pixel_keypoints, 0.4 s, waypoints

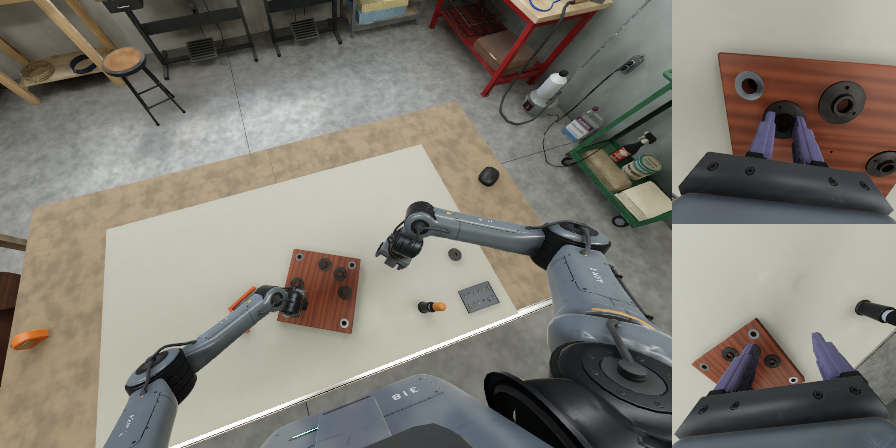R 190 126 800, -1 36 93, 84 50 -19, 76. L -150 327 923, -1 35 94, 27 -90 34, 27. Base. Camera 1022, 0 -36 -93

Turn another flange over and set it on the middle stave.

R561538500 L458617501464611498461623503
